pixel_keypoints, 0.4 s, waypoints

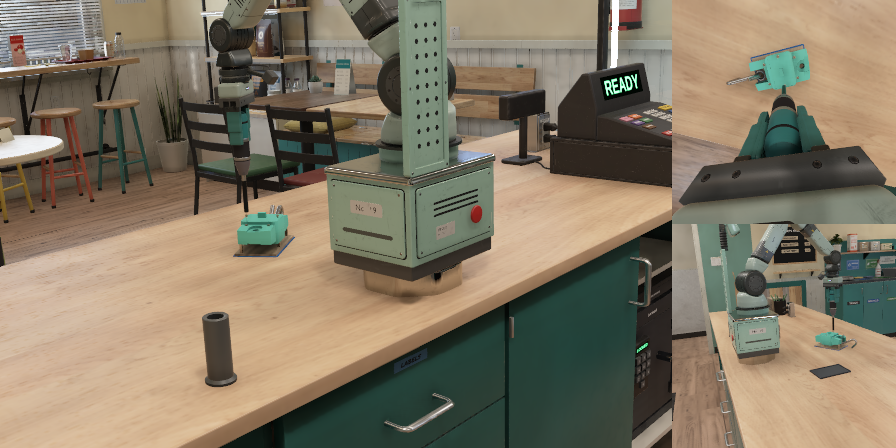R -211 -190 1930, 5 96 26, -24 26 -93, 37. Camera 552, -5 -97 -26

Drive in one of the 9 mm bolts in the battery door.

R399291500407370498400375503
